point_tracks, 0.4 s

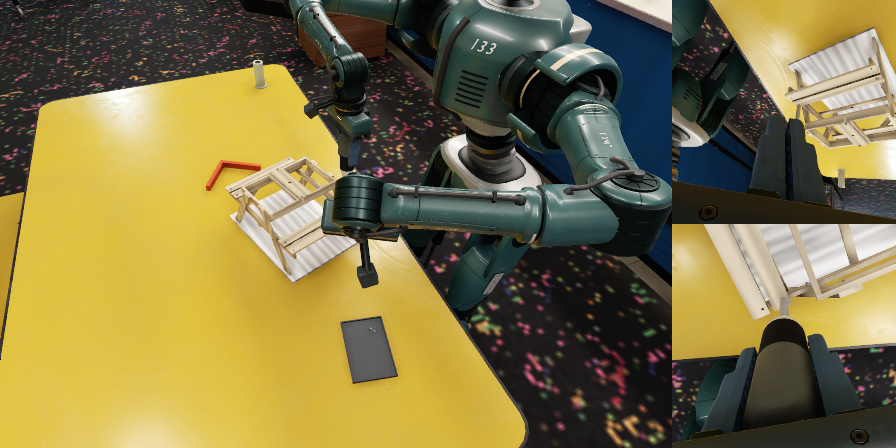R 27 -160 1048, -1 71 70, -49 -61 62, 36. L 45 12 750, 9 18 98, -99 -11 11, 2. Base. Camera 885, 0 -71 -70
0: (347.9, 108.4, 0.963)
1: (352.7, 160.5, 1.031)
2: (340.7, 148.2, 1.065)
10: (360.0, 216.4, 0.632)
11: (355.8, 229.4, 0.751)
12: (368.7, 230.9, 0.749)
base: (0.000, 0.000, 0.000)

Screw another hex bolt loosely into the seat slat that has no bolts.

0: (346.7, 107.8, 0.963)
1: (345.6, 156.2, 1.040)
2: (345.1, 151.1, 1.054)
10: (360.3, 216.4, 0.632)
11: (356.6, 229.5, 0.751)
12: (368.5, 230.8, 0.749)
